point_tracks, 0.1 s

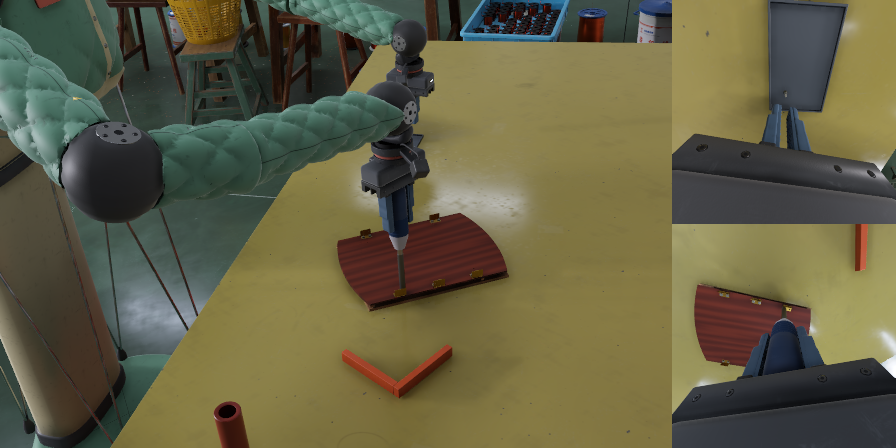R 108 -8 1339, 11 86 50, -75 40 -52, 36. L 191 -269 1941, 9 84 54, -86 -21 46, 10. Camera 1655, -9 -84 -54
0: (392.0, 156.8, 1.279)
1: (408.0, 212.2, 1.354)
2: (385.4, 224.9, 1.325)
10: (408.8, 72.1, 1.876)
11: (405.1, 115.9, 1.948)
12: (415.7, 117.6, 1.934)

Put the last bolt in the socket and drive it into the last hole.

0: (392.1, 156.5, 1.278)
1: (400.8, 216.0, 1.344)
2: (392.6, 220.5, 1.334)
10: (408.8, 72.1, 1.876)
11: (405.0, 115.9, 1.948)
12: (415.7, 117.6, 1.934)
